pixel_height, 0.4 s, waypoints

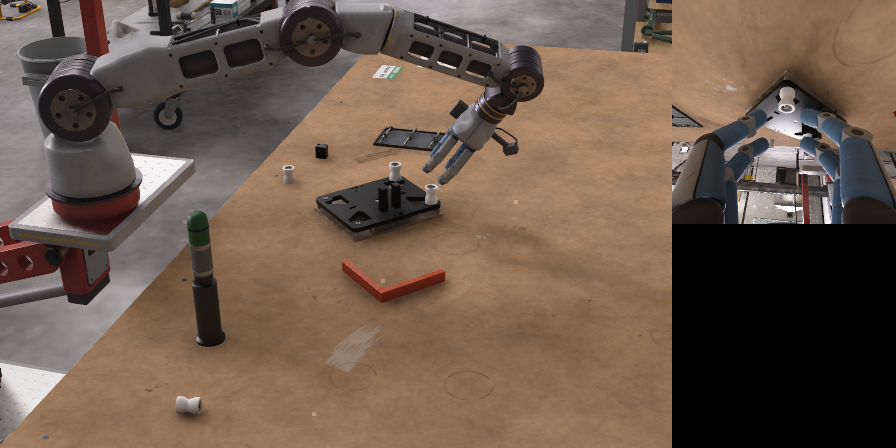R 169 820 1790, -54 80 25, -34 7 -94, 36, tips 18 -26 147, 18 26 147, -18 27 146, -18 -27 147. Base. Camera 928, -2 46 89, 100 4 0

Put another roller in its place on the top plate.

R440160117500500500499t500501499i500501500m500500500r500500500 B500500500
